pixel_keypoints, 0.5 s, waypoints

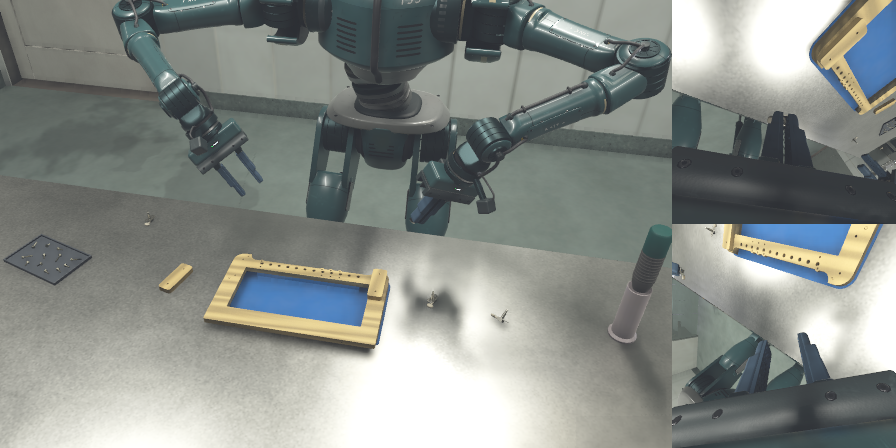R -174 -81 1253, 57 73 38, -80 60 3, 33. L 161 -15 1206, -48 61 63, -85 -13 -52, 4. Base. Camera 832, 0 -80 -61

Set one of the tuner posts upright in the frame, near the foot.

R386383505445419489430452481 L613433505558472494561471497 B500500500
